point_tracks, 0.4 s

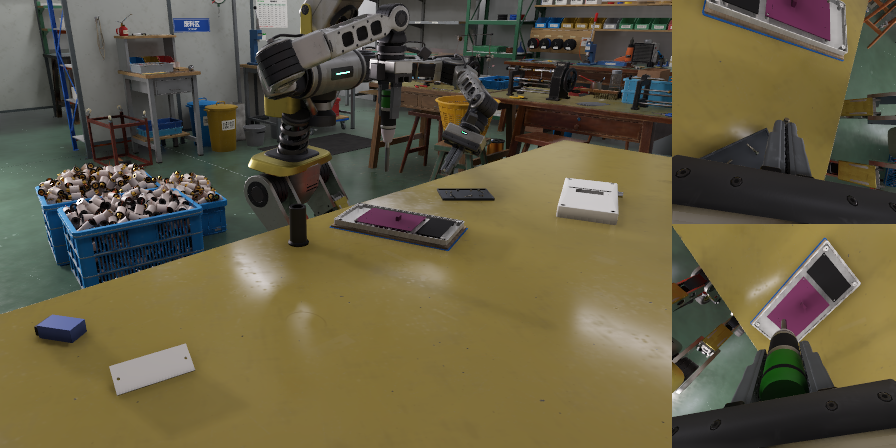R 126 -266 1287, 0 94 35, 47 31 -83, 37. L 310 -154 1513, -51 86 -5, -78 -44 45, 2. Base. Camera 490, 0 -93 -36
0: (389.7, 58.6, 1.245)
1: (381.4, 109.5, 1.311)
2: (394.5, 112.9, 1.264)
10: (467.2, 131.4, 1.518)
11: (442.5, 166.5, 1.518)
12: (449.2, 169.5, 1.508)
base: (0.000, 0.000, 0.000)

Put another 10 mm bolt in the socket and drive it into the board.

0: (417.9, 57.8, 1.289)
1: (410.0, 107.4, 1.351)
2: (421.2, 110.0, 1.312)
10: (454.7, 145.3, 1.514)
11: (427.6, 169.5, 1.467)
12: (433.9, 171.8, 1.456)
